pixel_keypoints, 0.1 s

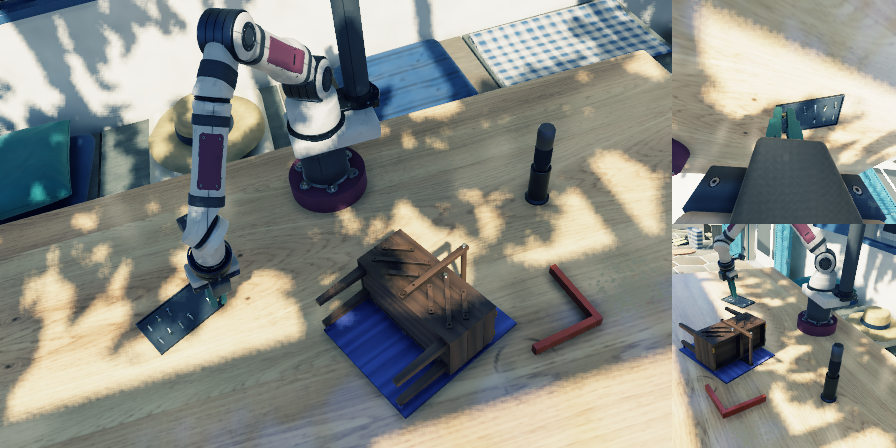R -214 135 1091, -9 51 85, -87 38 -32, 6. Camera 947, -14 -66 -74

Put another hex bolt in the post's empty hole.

R408572469406608472396612474
